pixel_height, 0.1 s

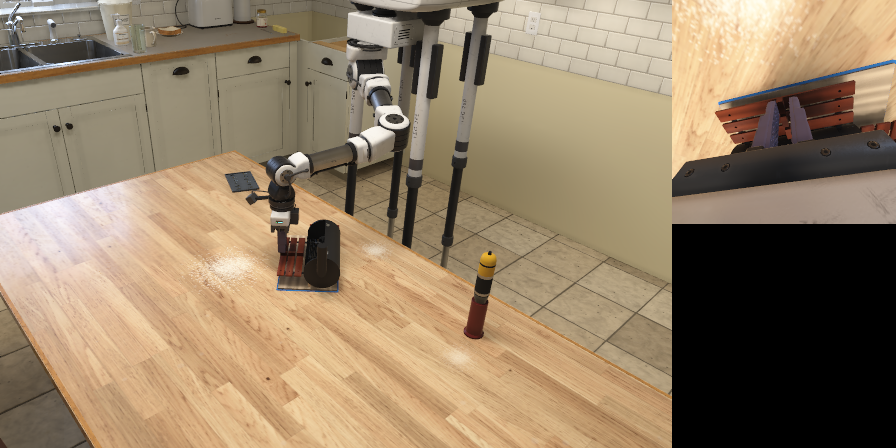R -117 825 1307, 0 100 -1, 3 1 100, 15. Base. Camera 891, 2 50 87, 100 -4 0

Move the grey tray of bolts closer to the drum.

R278232087501513500505
